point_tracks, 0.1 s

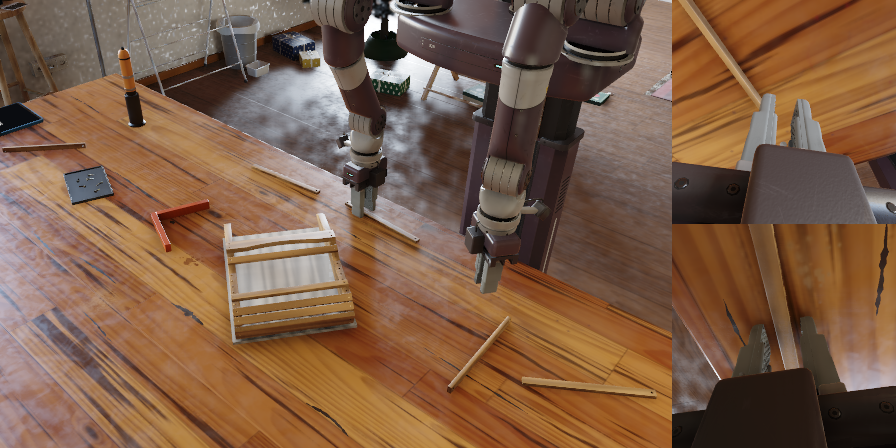R 64 -38 1451, -1 82 58, -71 40 -58, 30. L 265 101 1123, -1 81 58, -20 -57 80, 17. Base. Camera 825, 0 -81 -58
0: (364.7, 160.7, 1.381)
1: (370.1, 202.3, 1.465)
2: (355.4, 210.8, 1.436)
10: (495.3, 225.3, 1.053)
11: (480.9, 273.8, 1.138)
12: (489.0, 287.1, 1.108)
base: (0.000, 0.000, 0.000)

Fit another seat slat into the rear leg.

0: (364.6, 160.5, 1.381)
1: (365.7, 204.7, 1.456)
2: (359.8, 208.1, 1.445)
10: (495.3, 225.4, 1.053)
11: (480.9, 273.7, 1.138)
12: (489.0, 287.1, 1.108)
